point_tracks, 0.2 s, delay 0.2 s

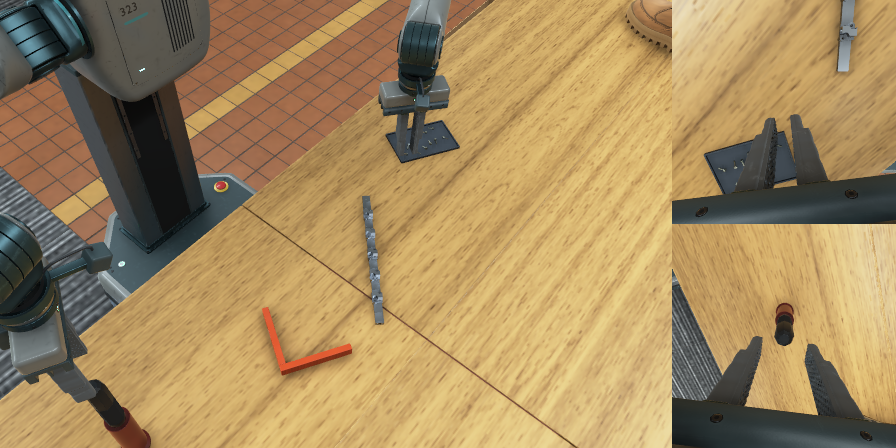R -328 187 780, -1 61 80, 39 73 -55, 52. L 151 -162 1295, 0 61 79, -98 15 -11, 17. Base. Camera 1020, 0 -61 -79
0: (43.2, 325.3, 0.684)
1: (73.7, 345.9, 0.799)
2: (82.8, 394.8, 0.760)
10: (411.8, 102.9, 1.200)
11: (397.7, 147.6, 1.293)
12: (414.7, 145.2, 1.297)
base: (0.000, 0.000, 0.000)

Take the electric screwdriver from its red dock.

0: (43.7, 325.6, 0.684)
1: (74.0, 346.2, 0.800)
2: (83.2, 395.1, 0.760)
10: (424.3, 61.1, 1.264)
11: (411.0, 106.6, 1.356)
12: (424.7, 104.2, 1.361)
